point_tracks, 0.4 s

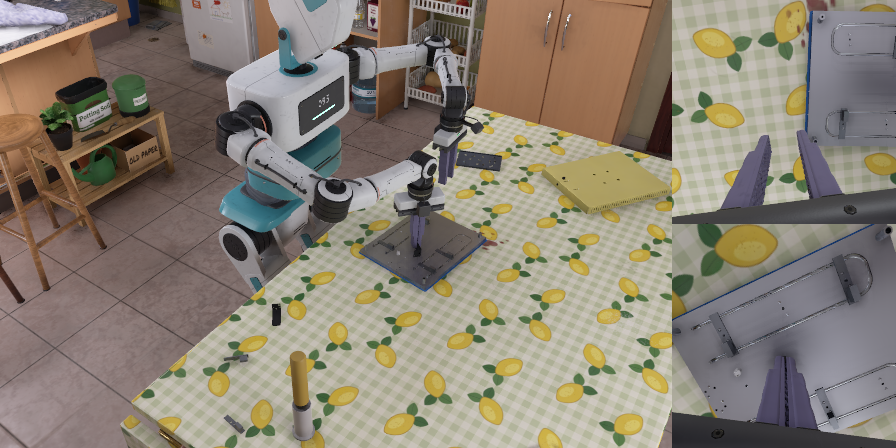R 226 51 1775, 2 79 62, 97 -16 17, 1. L 329 -142 1879, 2 79 61, -57 51 -65, 34. Base. Camera 1153, -2 -79 -61
0: (417.7, 206.8, 1.701)
1: (411.5, 241.5, 1.773)
2: (418.5, 240.3, 1.777)
10: (448.8, 140.4, 1.807)
11: (440.9, 179.6, 1.862)
12: (449.1, 171.4, 1.897)
base: (0.000, 0.000, 0.000)

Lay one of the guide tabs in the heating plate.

0: (417.3, 207.6, 1.703)
1: (411.3, 242.3, 1.776)
2: (418.0, 241.1, 1.779)
10: (448.7, 140.3, 1.806)
11: (440.8, 179.6, 1.862)
12: (449.0, 171.3, 1.897)
